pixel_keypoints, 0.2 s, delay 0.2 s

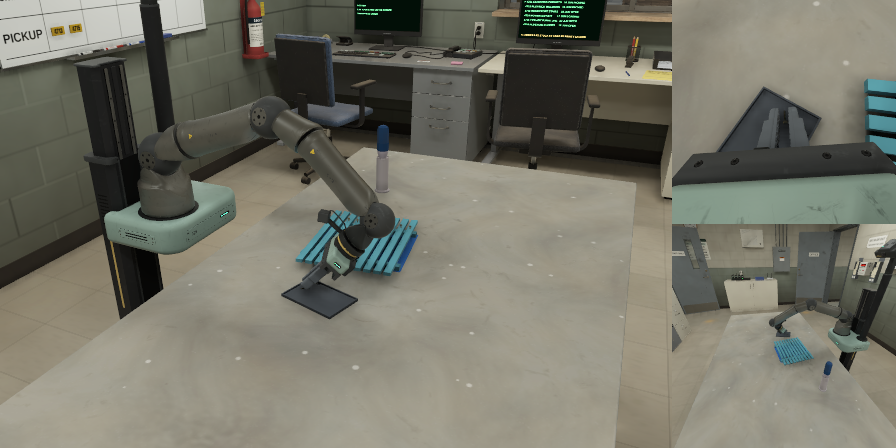R -65 131 1376, -69 62 37, 10 -42 90, 11. Base. Camera 725, -2 -91 -42

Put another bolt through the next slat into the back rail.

R507541503 B500500500
